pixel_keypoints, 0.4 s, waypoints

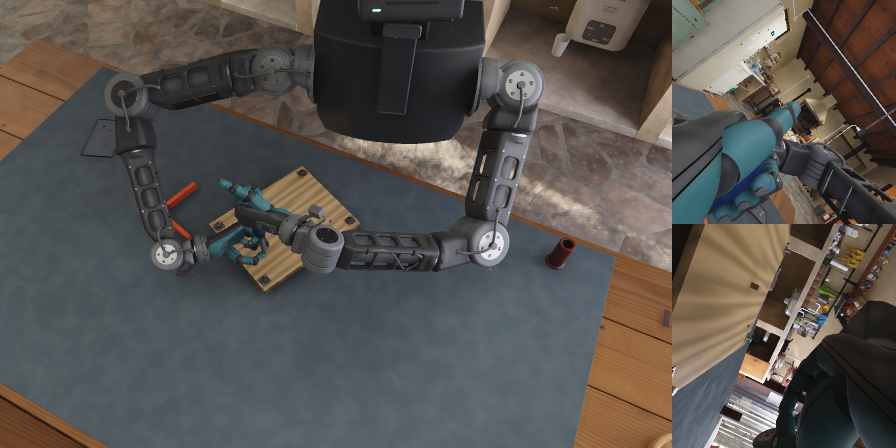R -158 69 1197, 92 39 -2, 36 -80 48, 0, tips 17 39 106, 20 51 107, 7 43 67, -10 41 60. L -184 -95 1054, -30 -82 48, 95 -24 19, 0, tips 65 -96 79, 22 -33 66, 5 -34 70, -11 -31 67. Base. Camera 1172, 0 -54 -84

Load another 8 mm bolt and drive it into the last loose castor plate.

R384512499430548500433537500t500501499i500497499m500500500r500500501 L423502499414429499405432499t500500500i500498496m500497494r500498496 B500500500
